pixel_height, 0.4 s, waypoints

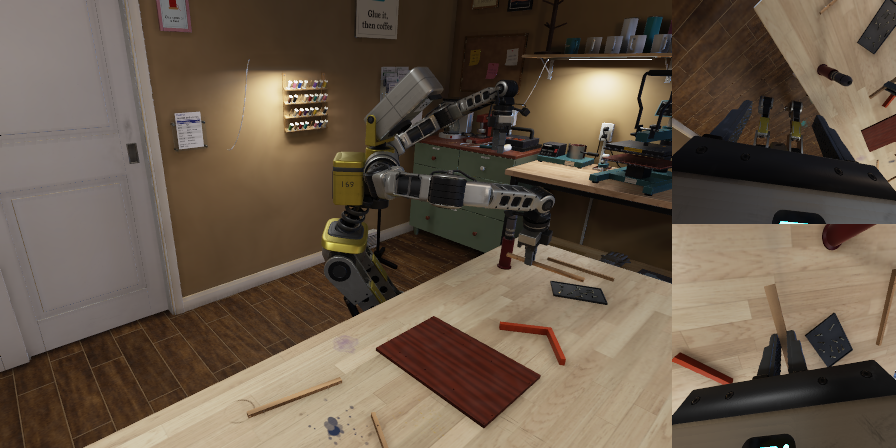R 586 548 1131, 14 97 21, 66 -25 71, 10. L 596 290 1531, -3 100 -6, -14 -6 -99, 85. Base. Camera 679, 0 36 93, 100 0 0

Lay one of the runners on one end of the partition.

R509223215526488480490 L502162359461523517434 B500500500
